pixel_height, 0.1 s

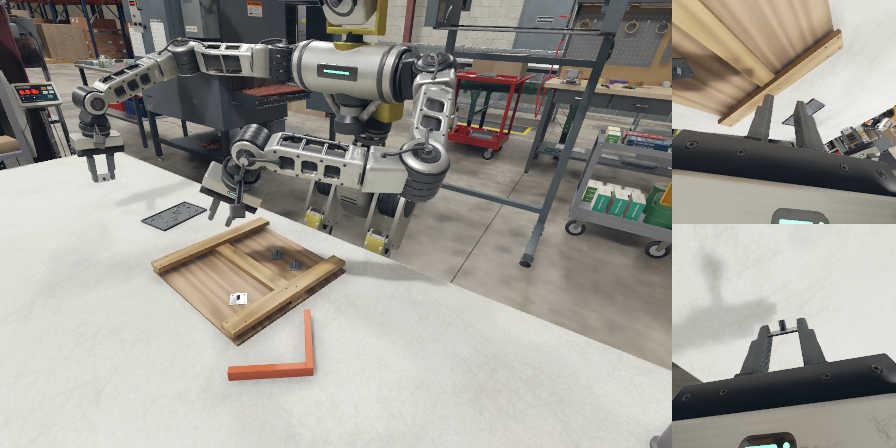R -640 382 925, -14 99 4, -66 -7 -75, 31. L -229 353 653, -45 84 32, -89 -44 -9, 26. Base. Camera 481, 2 48 88, 100 -4 0

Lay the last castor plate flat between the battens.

R111176110488504489490 L212210141497521525500 B500500500
